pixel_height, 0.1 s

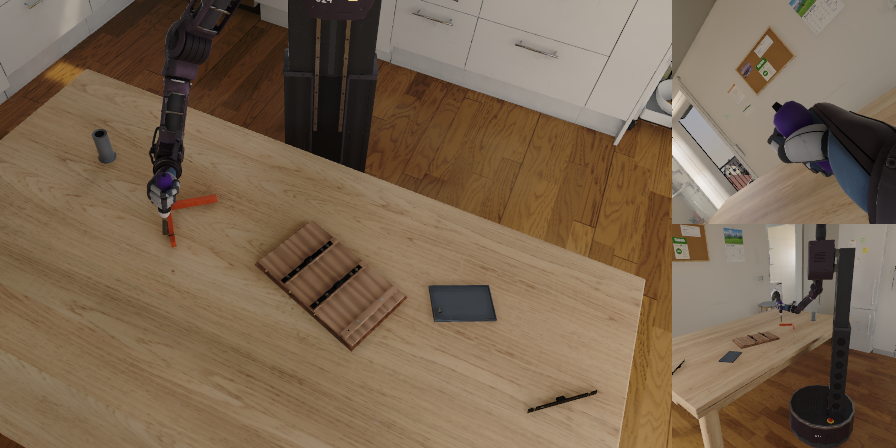R -290 1009 841, 70 -4 -71, -70 -25 -67, 0, tips 31 52 87, 16 29 63, 5 27 62, -8 23 58, -18 24 54. Base. Camera 1208, 4 79 62, 100 -6 0

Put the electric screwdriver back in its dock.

R172201197498508495500t497510494i501509479m499512486r498511485l501510485 B500500500
